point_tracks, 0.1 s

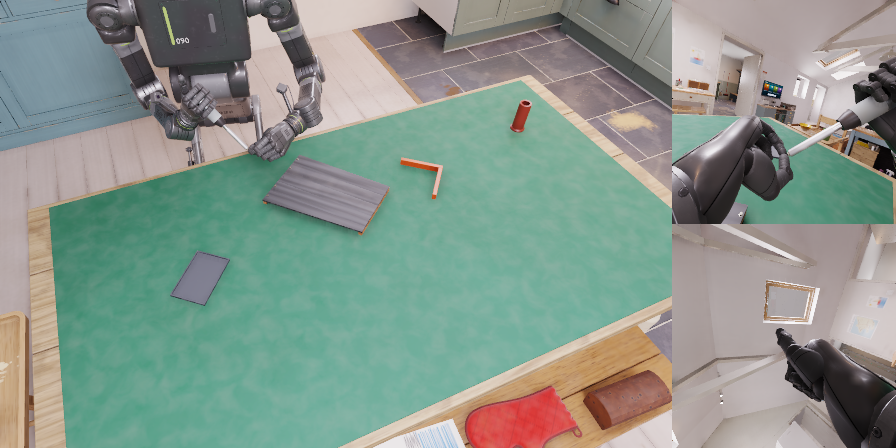R -323 -374 1270, 71 -65 -27, 0 38 -92, 0, tips 64 96 80, 22 38 69, 5 37 69, -11 34 67, -28 42 72. L -244 -197 1359, -85 51 12, -10 -39 92, 0, tips 18 -41 106, 19 -53 107, 7 -45 62, -10 -43 56, -22 -42 51. Base. Camera 1826, 1 -65 -76
0: (180.9, 111.5, 1.302)
1: (210.9, 78.1, 1.279)
2: (209.1, 79.0, 1.261)
3: (0.064, 0.096, 0.080)
4: (0.022, 0.038, 0.069)
5: (0.005, 0.037, 0.069)
6: (-0.011, 0.034, 0.067)
7: (-0.028, 0.042, 0.072)
10: (283.3, 128.7, 1.344)
11: (247.2, 151.0, 1.368)
12: (246.7, 152.8, 1.350)
13: (0.018, -0.041, 0.106)
14: (0.019, -0.053, 0.107)
15: (0.007, -0.045, 0.062)
16: (-0.010, -0.043, 0.056)
17: (-0.022, -0.042, 0.051)
base: (0.000, 0.000, 0.000)

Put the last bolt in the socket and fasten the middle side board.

0: (181.5, 111.7, 1.302)
1: (211.3, 78.0, 1.279)
2: (209.5, 78.9, 1.261)
4: (0.022, 0.040, 0.065)
5: (0.005, 0.040, 0.064)
6: (-0.011, 0.036, 0.062)
7: (-0.028, 0.043, 0.070)
10: (283.3, 130.1, 1.331)
11: (247.8, 150.5, 1.368)
12: (246.7, 153.0, 1.351)
13: (0.020, -0.055, 0.096)
14: (0.022, -0.042, 0.100)
16: (-0.010, -0.042, 0.056)
17: (-0.021, -0.042, 0.051)
